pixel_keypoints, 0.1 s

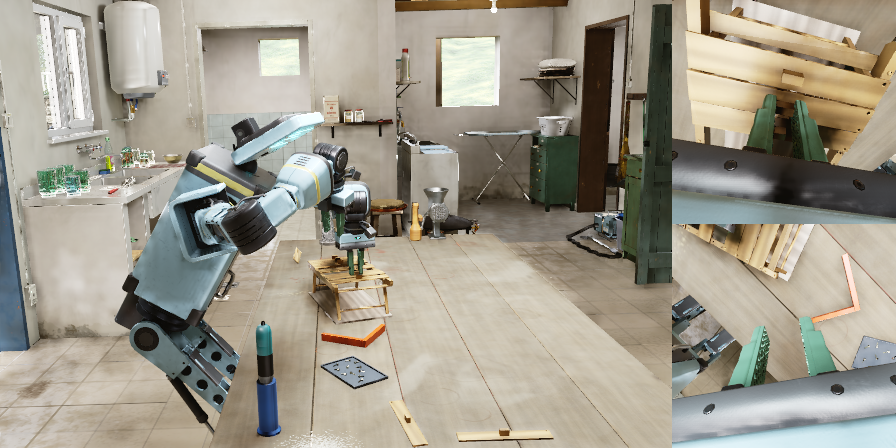R -7 13 1706, 4 86 52, 83 26 -50, 32. L 60 140 1923, 3 98 21, -95 9 -29, 17. Base. Camera 1416, -3 -98 -20

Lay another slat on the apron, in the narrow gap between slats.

L518511500516570502521569499
